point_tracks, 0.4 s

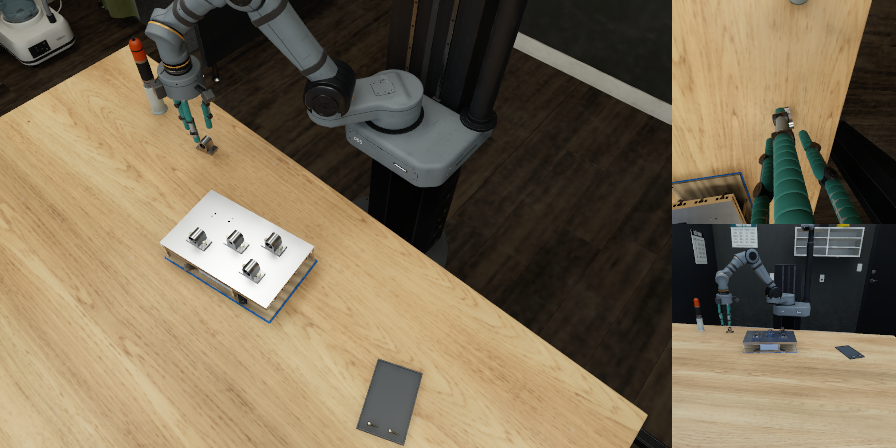R -360 -248 1385, 0 57 82, -6 -82 57, 48. Base. Camera 1080, 0 -56 -83
0: (185.6, 91.9, 1.286)
1: (195.2, 137.0, 1.365)
2: (197.4, 118.0, 1.404)
base: (0.000, 0.000, 0.000)

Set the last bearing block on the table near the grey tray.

0: (186.4, 96.2, 1.298)
1: (195.8, 140.7, 1.377)
2: (198.2, 121.7, 1.416)
